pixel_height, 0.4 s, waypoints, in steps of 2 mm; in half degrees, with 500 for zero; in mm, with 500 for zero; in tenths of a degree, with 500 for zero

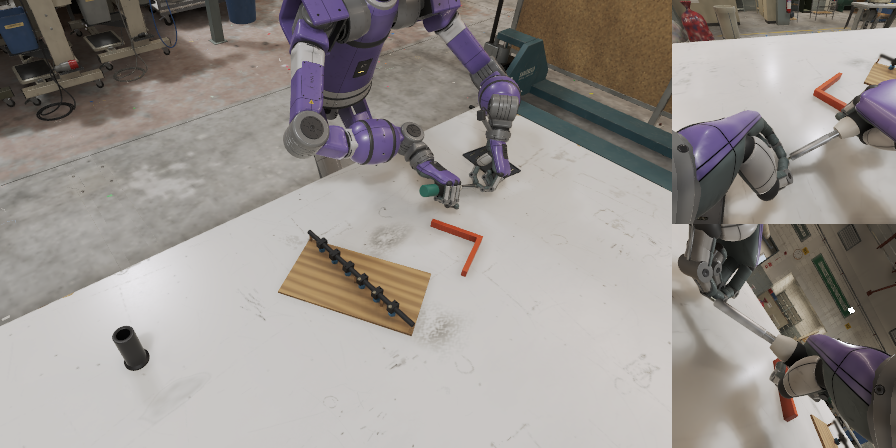R 290 812 891, 6 81 -58, 69 -45 -56, 0, tips 35 64 103, 20 37 69, 6 36 68, -9 33 62. L 390 818 1005, -54 84 -9, -53 -25 81, 0, tips 18 -40 107, 19 -54 107, 7 -44 65, -10 -42 58. Base. Camera 1596, 0 69 72, 100 -1 0

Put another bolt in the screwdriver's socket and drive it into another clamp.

R445211393500500500500t499501499i501509489m500507490r499510491 L476186386500500500501t500497498i500502499m500500502r500500501 B500500500
